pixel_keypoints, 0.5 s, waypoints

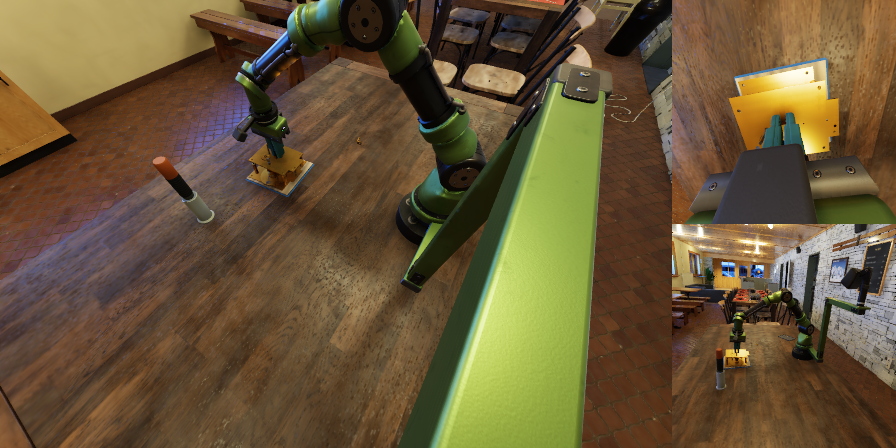R -180 -224 692, 1 42 91, 89 41 -20, 8. Camera 534, 0 -55 -83

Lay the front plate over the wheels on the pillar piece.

R430344498440391497444394500
